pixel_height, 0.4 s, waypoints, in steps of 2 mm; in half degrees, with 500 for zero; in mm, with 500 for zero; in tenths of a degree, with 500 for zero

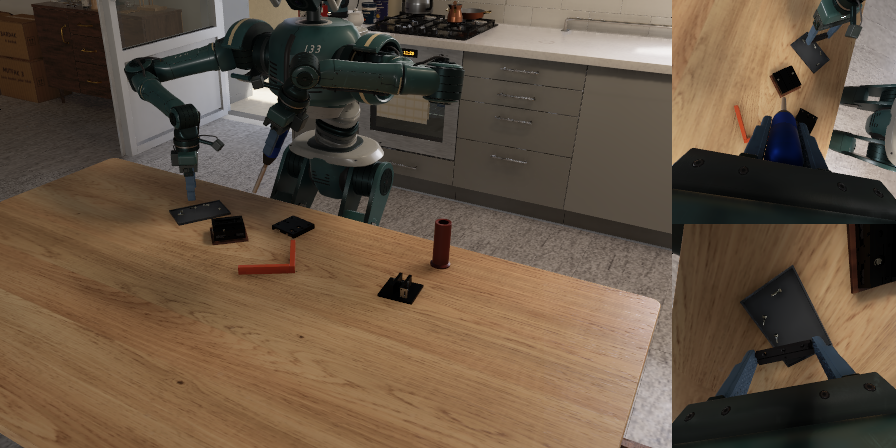R -400 724 1657, -1 100 1, 17 1 -99, 77. L -145 511 1421, -38 89 26, 43 -8 90, 35. Base. Camera 1551, 0 45 89, 100 0 0

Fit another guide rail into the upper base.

R205194417500418499490 L272144520500500500465 B500500500
